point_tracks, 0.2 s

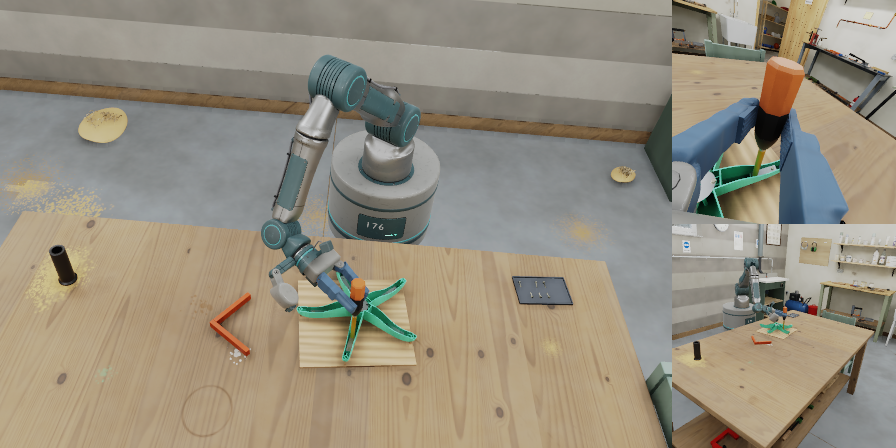R 38 187 1406, 69 67 -28, -69 48 -54, 31. Base. Camera 1283, 6 -71 -70
0: (316.3, 268.1, 1.439)
1: (359.0, 298.1, 1.420)
2: (344.1, 310.4, 1.392)
base: (0.000, 0.000, 0.000)

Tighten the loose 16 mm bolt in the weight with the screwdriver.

0: (317.2, 266.5, 1.447)
1: (358.4, 297.2, 1.422)
2: (346.2, 306.7, 1.399)
